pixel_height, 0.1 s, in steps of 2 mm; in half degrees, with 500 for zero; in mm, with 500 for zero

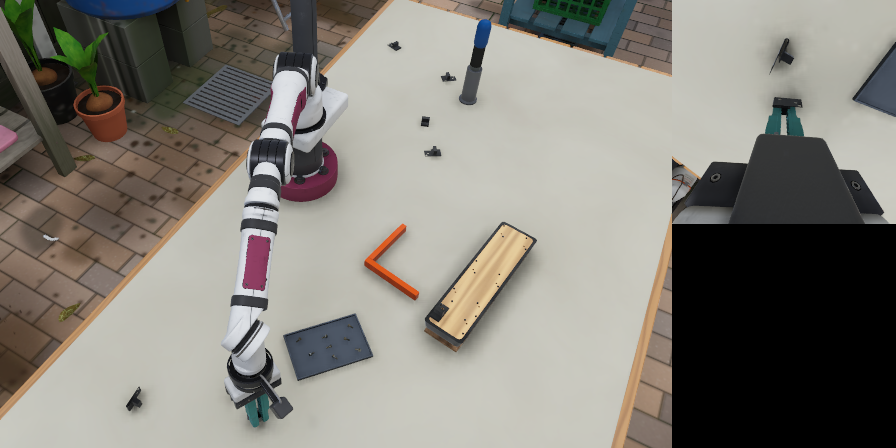R -127 987 374, -1 99 -10, 83 7 55, 7. Camera 1764, 0 78 63, 100 -1 0

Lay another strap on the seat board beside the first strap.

R258416390500500500499
